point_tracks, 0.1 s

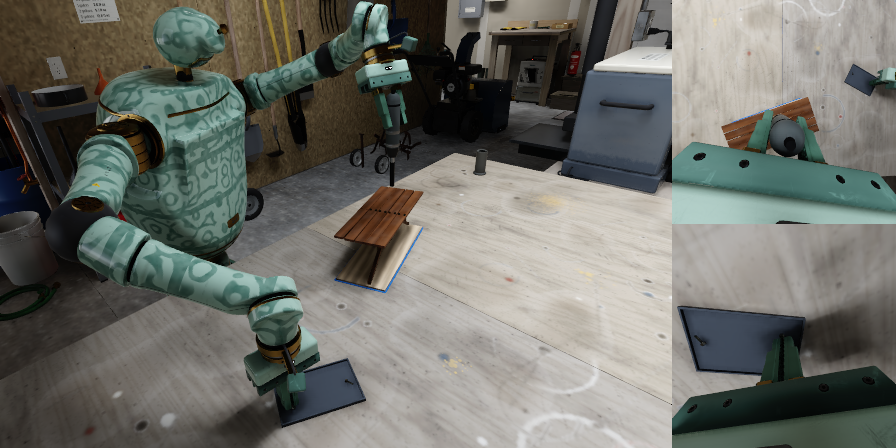R -80 300 679, 6 88 48, -81 32 -49, 4. L 128 -226 866, 27 95 14, -84 30 -44, 31. Base. Camera 601, -6 -87 -48
0: (279.9, 347.4, 0.621)
1: (294.5, 394.2, 0.685)
2: (282.6, 401.7, 0.673)
10: (379.6, 64.8, 0.850)
11: (384.4, 122.2, 0.855)
12: (402.5, 117.8, 0.877)
base: (0.000, 0.000, 0.000)

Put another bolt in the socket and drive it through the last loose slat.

0: (279.7, 347.3, 0.621)
1: (295.1, 393.7, 0.686)
2: (281.7, 402.1, 0.672)
10: (379.4, 64.3, 0.849)
11: (389.8, 120.4, 0.861)
12: (396.9, 118.7, 0.870)
